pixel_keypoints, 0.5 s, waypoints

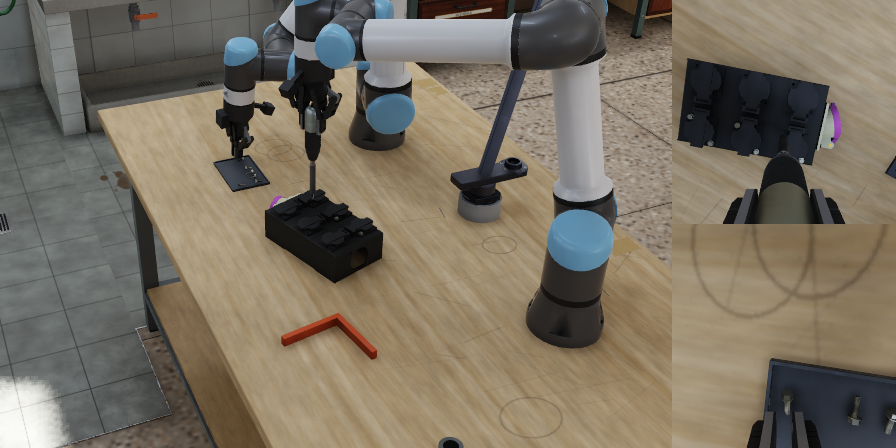R -248 -190 2343, -10 76 64, 51 59 -62, 10. L -49 -217 1956, -2 84 54, -80 -34 49, 34. Camera 1946, 2 -83 -55

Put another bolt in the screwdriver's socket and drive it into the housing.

R402326500 L477272505469347503485356506
